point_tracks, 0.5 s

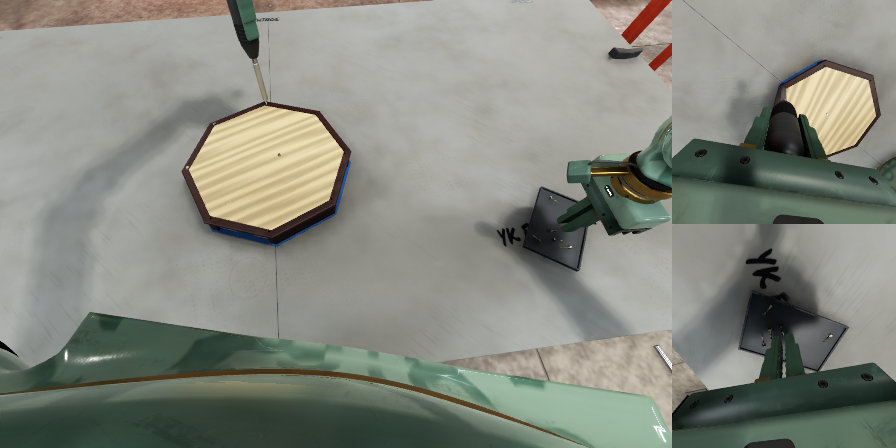R 412 -3 495, 0 43 90, -7 -90 43, 6. L -152 -336 469, 0 43 90, 55 75 -36, 36. Base. Camera 485, 0 -43 -90
0: (633.8, 183.9, 0.386)
1: (571.4, 228.3, 0.489)
2: (565.0, 214.9, 0.500)
10: (217.0, -77.6, 0.361)
11: (251.7, 31.1, 0.459)
12: (237.1, 14.5, 0.480)
base: (0.000, 0.000, 0.000)

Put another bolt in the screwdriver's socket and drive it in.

0: (622.2, 191.5, 0.401)
1: (564.2, 233.5, 0.504)
2: (557.8, 219.5, 0.516)
10: (216.8, -75.8, 0.362)
11: (248.6, 29.0, 0.464)
12: (239.6, 18.8, 0.476)
